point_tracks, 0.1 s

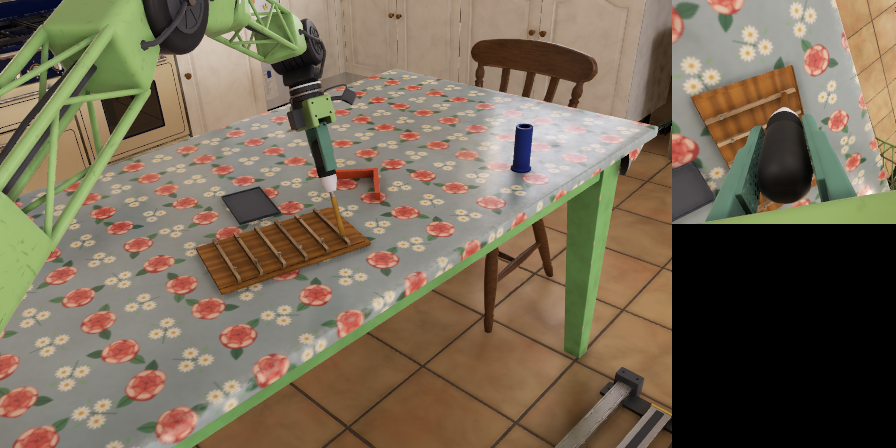R -17 -105 1169, 26 95 16, 38 5 -93, 36. Base. Camera 633, -7 -86 -50
0: (310.1, 109.3, 1.150)
1: (321.2, 169.9, 1.195)
2: (331.5, 169.1, 1.143)
base: (0.000, 0.000, 0.000)

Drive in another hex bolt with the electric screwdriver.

0: (310.3, 108.8, 1.150)
1: (323.9, 169.0, 1.181)
2: (327.6, 169.0, 1.163)
